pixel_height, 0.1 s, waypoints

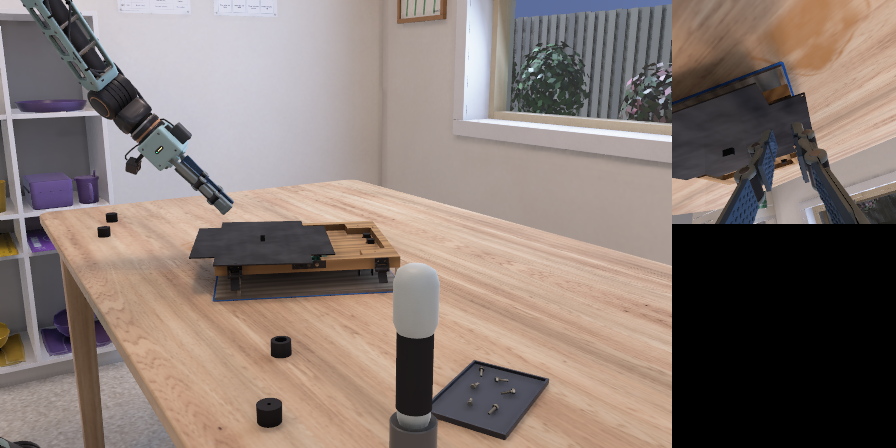R -228 259 1270, 67 73 9, -7 -6 100, 22. Base. Camera 375, 0 24 97, 100 1 0

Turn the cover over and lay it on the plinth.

R226200117514518514500 B500500500
